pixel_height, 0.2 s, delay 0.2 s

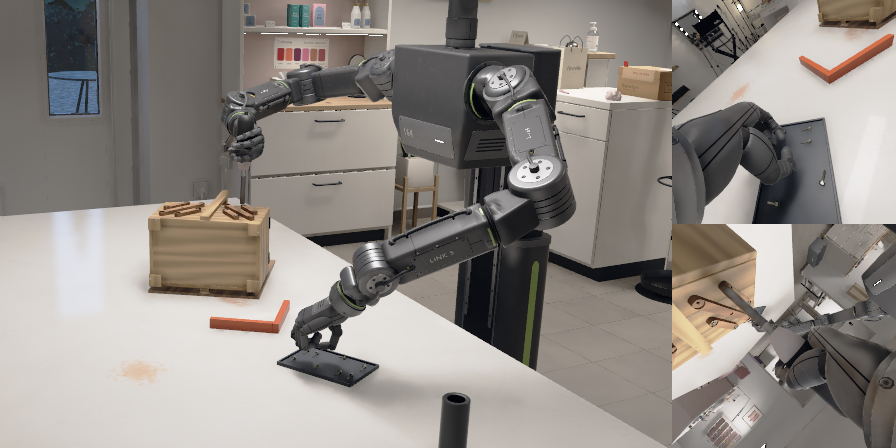R -199 338 1786, -41 19 -89, 90 24 -36, 0, tips 13 40 102, 17 46 104, 4 29 99, -11 39 103, -24 40 91. L -11 597 1387, 2 97 22, 100 0 -9, 3, tips 14 -28 90, 15 -51 92, 5 -37 62, -8 -33 55, -18 -33 50. Base. Camera 622, 1 26 97, 100 -4 0

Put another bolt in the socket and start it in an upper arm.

R233154284500500500500t503517493i500484492m500499500l501498500 L314348025500501500499t500500501i500500500m500500499r500500499l500500500 B500500500
